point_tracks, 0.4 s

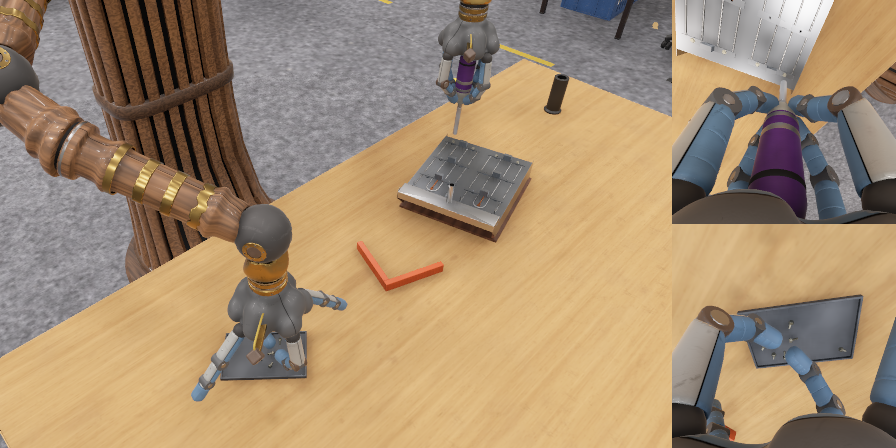R -104 220 995, -1 74 68, -63 -53 57, 13, tips 0 -16 163, 146 0 158, 0 16 162, -146 0 158. L 288 -300 1334, 1 75 66, -82 38 -43, 20, tips 0 21 177, 22 0 177, 1 -19 176, -17 0 178. Base. Camera 1630, 0 -74 -68
0: (269.8, 306.5, 0.914)
1: (280.0, 357.2, 0.986)
2: (269.2, 344.7, 1.005)
3: (0.000, -0.016, 0.163)
4: (0.146, 0.000, 0.158)
5: (0.000, 0.016, 0.162)
6: (-0.146, 0.000, 0.158)
10: (467.2, 43.3, 1.255)
11: (453.4, 95.5, 1.325)
12: (465.9, 90.6, 1.342)
13: (0.000, 0.021, 0.177)
14: (0.022, 0.000, 0.177)
15: (0.001, -0.019, 0.176)
16: (-0.017, 0.000, 0.178)
base: (0.000, 0.000, 0.000)

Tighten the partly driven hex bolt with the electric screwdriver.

0: (269.5, 306.4, 0.914)
1: (279.7, 357.0, 0.986)
2: (269.0, 344.7, 1.005)
10: (466.7, 44.0, 1.255)
11: (455.4, 95.2, 1.328)
12: (463.1, 92.2, 1.339)
13: (0.003, 0.002, 0.166)
14: (-0.009, 0.004, 0.156)
15: (0.005, 0.005, 0.161)
16: (0.002, -0.003, 0.166)
